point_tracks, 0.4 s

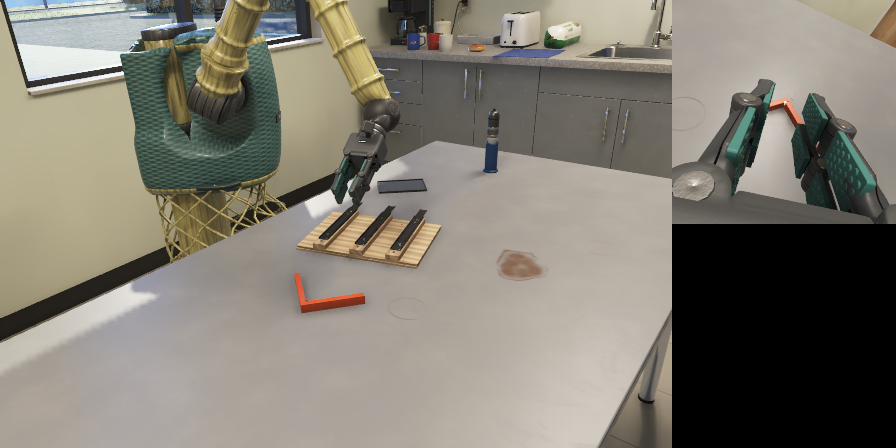R 24 -69 1132, -36 80 -48, -89 -14 43, 28. Base. Camera 1374, -6 -91 -42
0: (365.1, 148.7, 1.189)
1: (356.7, 191.7, 1.122)
2: (336.2, 189.2, 1.142)
base: (0.000, 0.000, 0.000)

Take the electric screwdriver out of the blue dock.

0: (390.5, 122.6, 1.229)
1: (382.7, 167.1, 1.174)
2: (360.7, 164.0, 1.202)
